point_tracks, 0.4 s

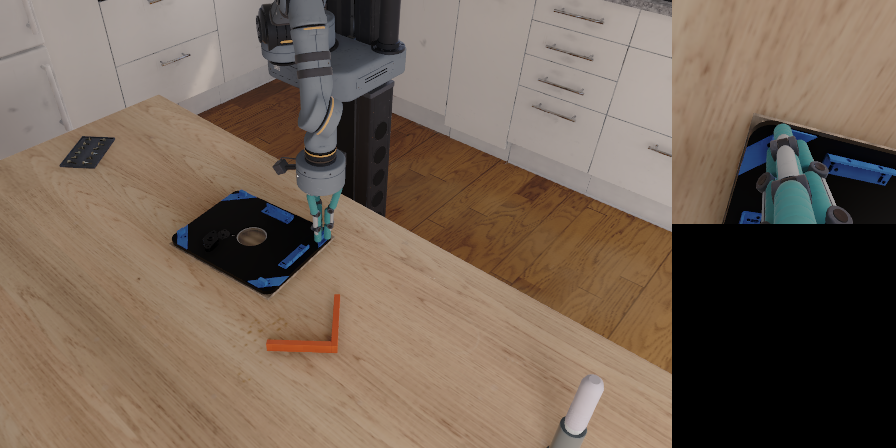R -32 20 1316, -1 77 64, 42 58 -70, 10. Base. Camera 1651, 0 -77 -64
0: (319.9, 188.4, 1.240)
1: (317.8, 228.3, 1.326)
2: (323.3, 236.3, 1.305)
base: (0.000, 0.000, 0.000)

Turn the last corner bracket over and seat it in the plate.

0: (319.8, 189.0, 1.239)
1: (316.5, 226.7, 1.332)
2: (324.6, 238.6, 1.301)
